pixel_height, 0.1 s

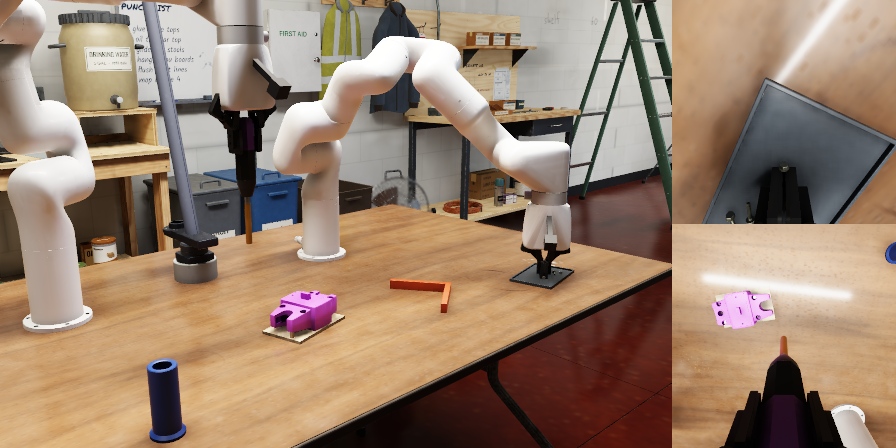R -155 110 1064, -1 100 0, -70 -1 -71, 32. L 466 444 1371, 0 100 0, -97 0 23, 2. Camera 472, 0 24 97, 100 2 0

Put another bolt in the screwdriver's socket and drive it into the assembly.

R244136363500500500468 L543267026500500500498
